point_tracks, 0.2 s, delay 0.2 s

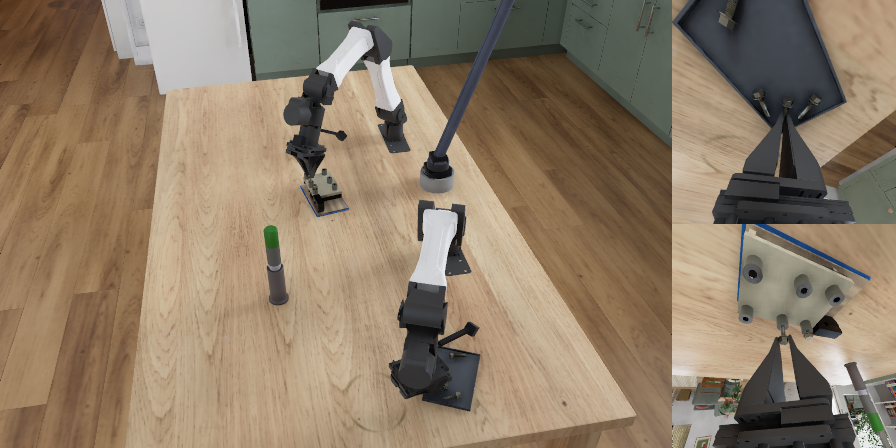R -72 -144 1837, -21 93 31, 78 35 -51, 13. L 202 332 1292, 3 80 60, 46 52 -72, 4. Camera 1064, -4 -80 -60
0: (318.3, 131.4, 1.800)
1: (305.2, 170.5, 1.846)
2: (314.2, 174.2, 1.829)
10: (439.5, 347.8, 1.220)
11: (439.2, 393.2, 1.283)
12: (432.2, 384.6, 1.301)

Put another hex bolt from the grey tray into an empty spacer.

0: (318.6, 134.4, 1.805)
1: (306.1, 173.5, 1.850)
2: (314.1, 176.8, 1.835)
10: (439.5, 347.9, 1.220)
11: (438.6, 392.5, 1.284)
12: (432.8, 385.5, 1.299)
